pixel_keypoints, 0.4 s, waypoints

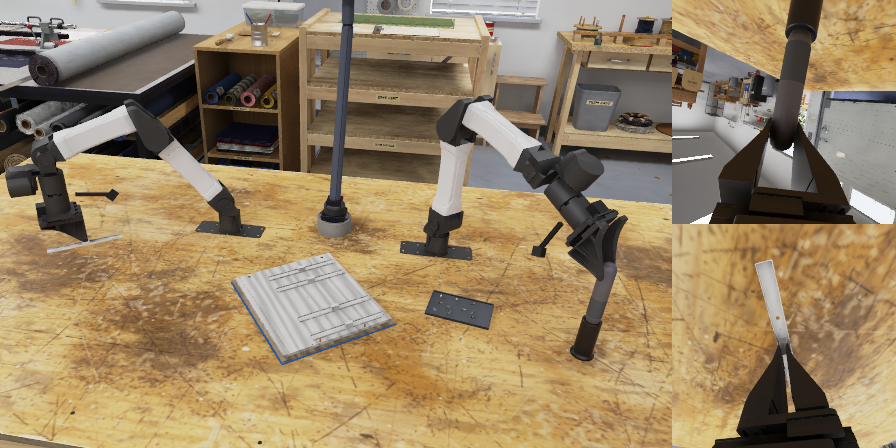R -664 35 1421, -3 88 48, 48 43 -76, 7. L 528 97 1061, 45 78 -43, 86 -24 46, 31. Camera 798, 2 -87 -49

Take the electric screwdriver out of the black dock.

R246482440253544439257547446 L727500500772567499758576501
